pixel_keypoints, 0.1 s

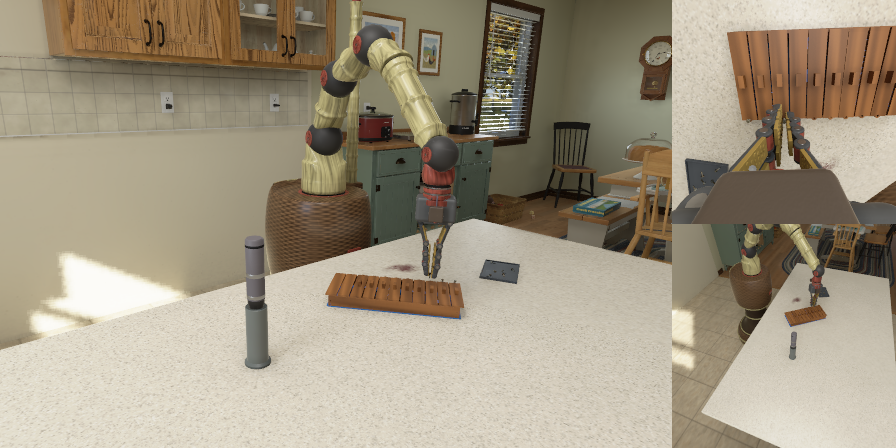R 231 108 1145, -3 96 27, -98 -7 16, 4. Base. Camera 474, 2 -96 -27

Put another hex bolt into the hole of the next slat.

R598495500597566500591565499 B500500500
